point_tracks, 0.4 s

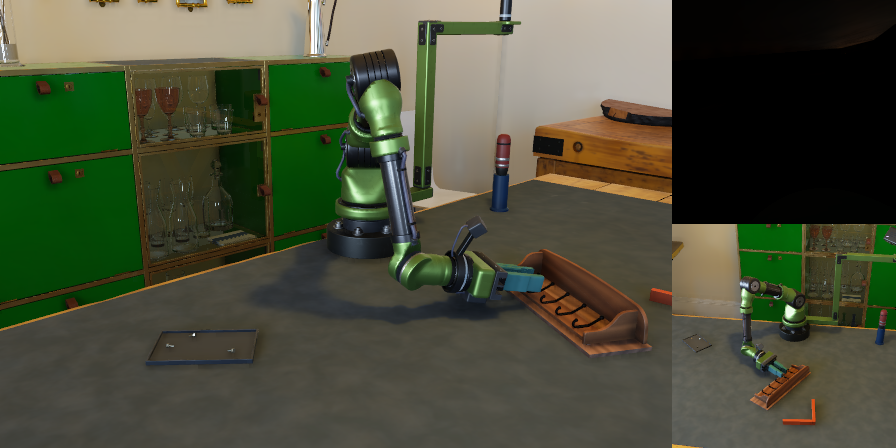R 329 94 1088, 96 11 26, -22 -31 93, 23. Camera 443, 0 -96 -29
0: (465.0, 272.0, 1.056)
1: (535.5, 283.2, 1.068)
2: (522.8, 273.3, 1.108)

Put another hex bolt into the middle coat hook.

0: (455.0, 257.2, 1.036)
1: (526.5, 273.3, 1.046)
2: (514.5, 263.6, 1.087)
